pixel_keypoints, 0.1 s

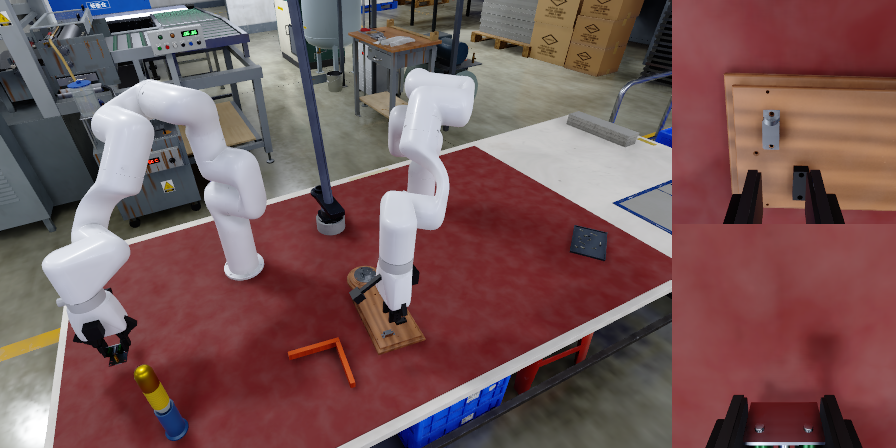R -538 290 966, 6 81 59, 95 -23 22, 40. L 138 209 981, 3 81 59, -33 -55 77, 25. Camera 858, -6 -80 -60

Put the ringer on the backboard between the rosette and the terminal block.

R275630485283686484305674490 L570550511563595510572613511
